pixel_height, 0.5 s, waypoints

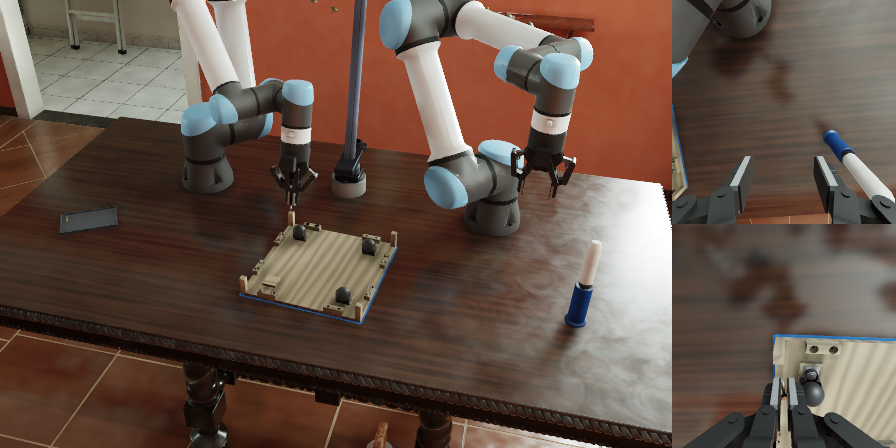R -109 969 1563, -7 98 -20, 96 1 -30, 5. L 448 798 1325, 0 100 0, 94 0 -33, 56. Camera 1075, 0 56 83, 100 -1 0

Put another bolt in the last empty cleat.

R318203080481505505495 L536187276500500500500
